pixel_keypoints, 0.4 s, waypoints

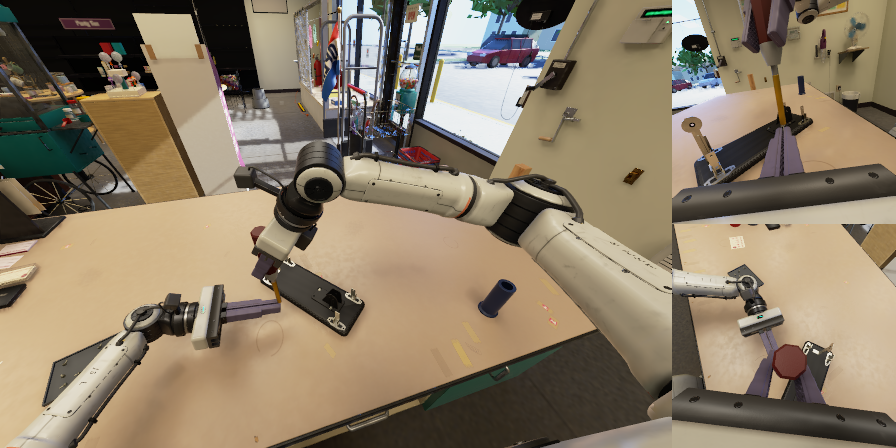R -147 84 457, -49 58 65, 26 -62 74, 30. L -148 201 549, 94 -2 33, 27 61 -74, 2. Base. Head -14 40. Camera 574, 0 -77 -64

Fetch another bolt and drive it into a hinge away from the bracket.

R447511497425565524431554474 L384629490439626486439610496 B500500500 E501500
